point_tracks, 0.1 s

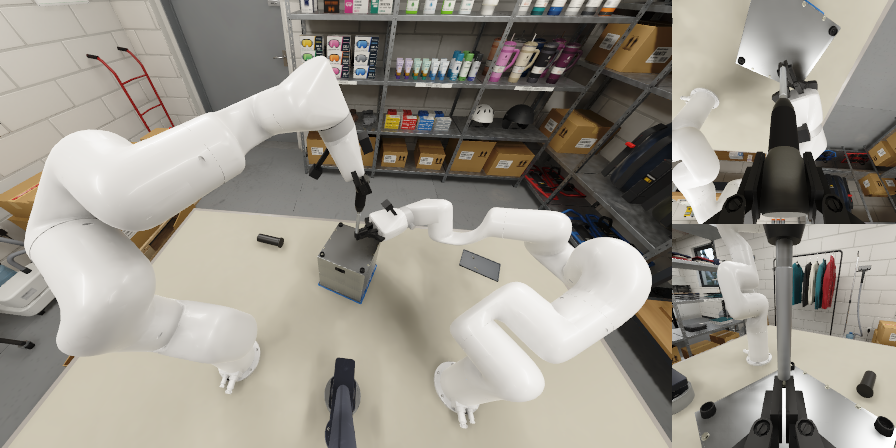R 86 31 737, -91 32 -25, -40 -67 63, 3. L 68 -107 579, 42 61 67, -3 -73 68, 34. Camera 1568, 0 -68 -73
0: (392.2, 220.8, 0.766)
1: (362.8, 234.8, 0.729)
2: (359.5, 230.0, 0.744)
10: (342.7, 142.0, 0.498)
11: (360.2, 175.4, 0.597)
12: (362.5, 188.0, 0.560)

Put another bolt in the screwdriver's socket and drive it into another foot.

0: (392.2, 220.7, 0.766)
1: (363.9, 236.2, 0.724)
2: (358.4, 228.3, 0.748)
10: (342.8, 142.0, 0.498)
11: (360.5, 177.0, 0.592)
12: (362.2, 186.3, 0.565)
